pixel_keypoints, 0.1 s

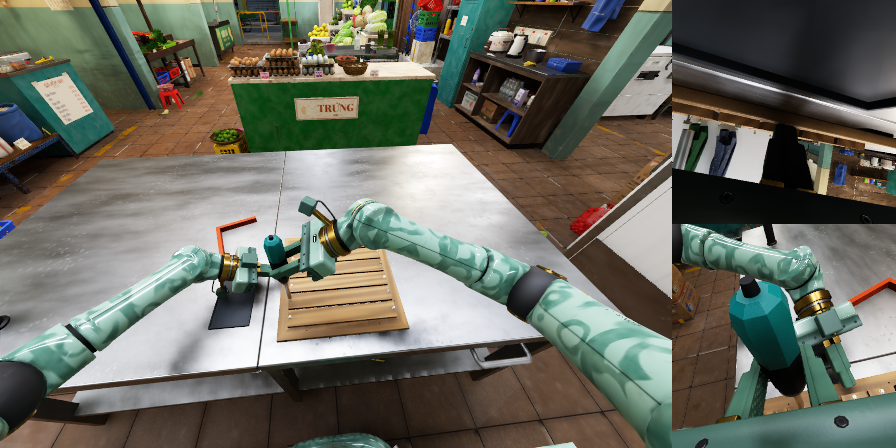R -117 84 457, -85 41 32, -7 -70 71, 32. L -150 132 618, 84 18 52, -27 -68 68, 0. Base. Head -6 45. Camera 561, 0 -71 -71

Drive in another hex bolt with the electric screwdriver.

R491530507442576514444550498 L399565502445566503445575503 B500500500
